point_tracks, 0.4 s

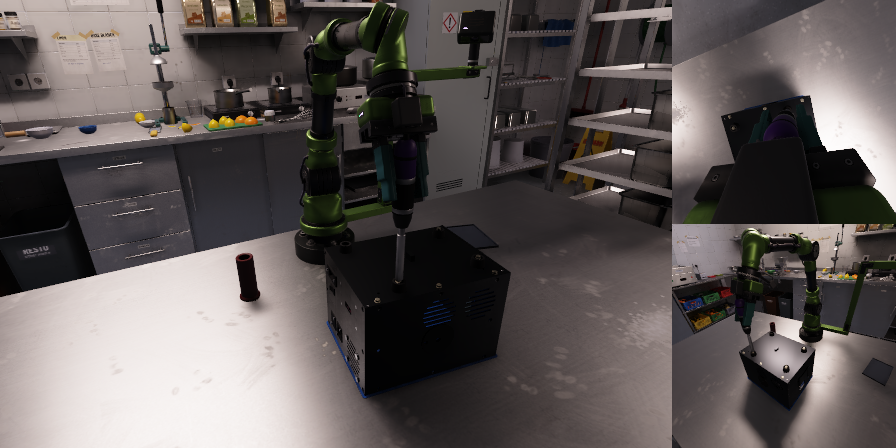R 94 -46 521, 13 99 2, -96 13 -24, 35. Camera 524, -3 -91 -42
0: (393.0, 102.3, 0.518)
1: (421.8, 187.6, 0.527)
2: (385.0, 191.8, 0.515)

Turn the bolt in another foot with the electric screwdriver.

0: (392.8, 103.6, 0.519)
1: (410.2, 190.1, 0.524)
2: (396.7, 191.6, 0.519)
